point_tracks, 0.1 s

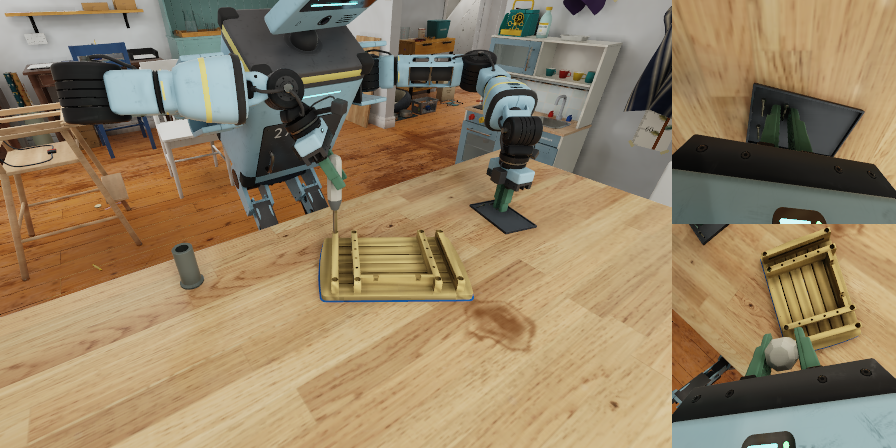R 8 -95 745, 52 74 43, -9 54 -83, 30. L 451 -51 965, 1 84 55, 33 51 -79, 12. Base. Camera 506, -1 -84 -55
0: (307.2, 129.7, 0.693)
1: (339.5, 173.0, 0.766)
2: (337.6, 183.4, 0.724)
10: (511.0, 163.8, 0.899)
11: (503.7, 207.2, 0.952)
12: (495.6, 201.8, 0.978)
base: (0.000, 0.000, 0.000)

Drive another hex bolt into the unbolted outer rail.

0: (307.5, 131.8, 0.695)
1: (339.1, 177.8, 0.755)
2: (338.4, 182.0, 0.738)
10: (511.0, 164.2, 0.900)
11: (503.7, 207.6, 0.953)
12: (495.5, 202.1, 0.978)
